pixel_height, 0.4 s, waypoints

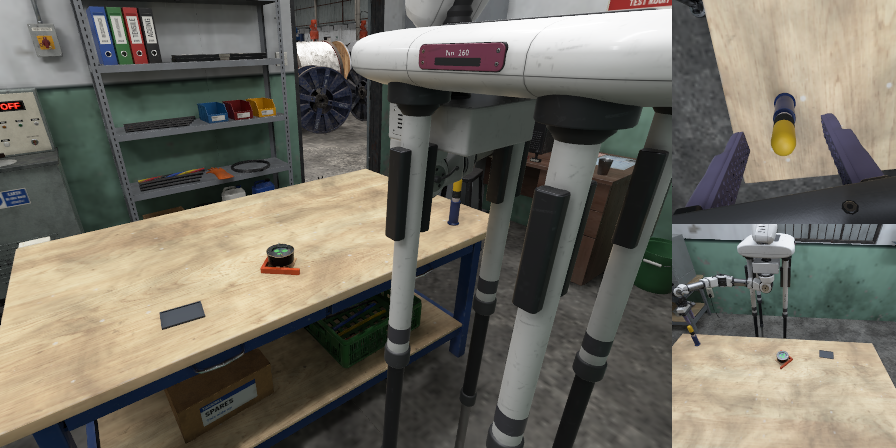R 433 412 1425, -6 100 -5, -64 0 77, 62. Base. Camera 678, -1 42 91, 100 2 0

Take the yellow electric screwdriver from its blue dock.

R459164251505498493500
